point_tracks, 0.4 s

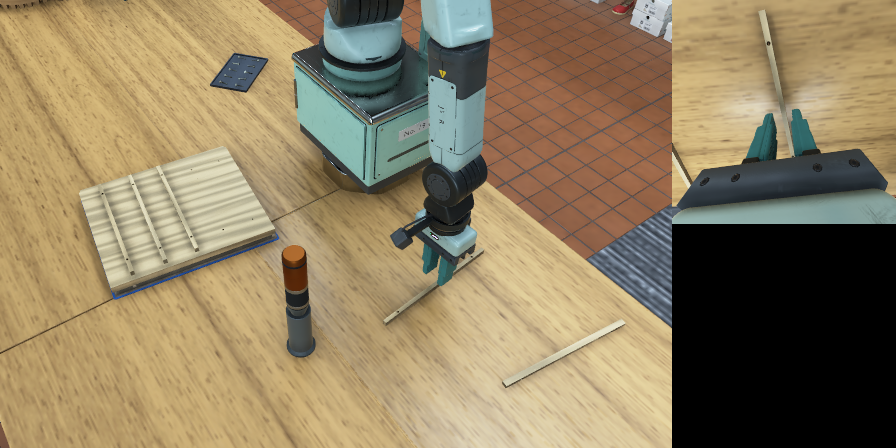R 176 81 1114, 0 69 73, -65 -55 52, 24. Camera 912, -1 -69 -73
0: (445.1, 222.3, 1.026)
1: (446.1, 277.4, 1.102)
2: (427.5, 262.3, 1.125)

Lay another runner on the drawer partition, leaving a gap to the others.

0: (444.8, 225.3, 1.031)
1: (445.9, 280.2, 1.106)
2: (427.4, 265.1, 1.130)
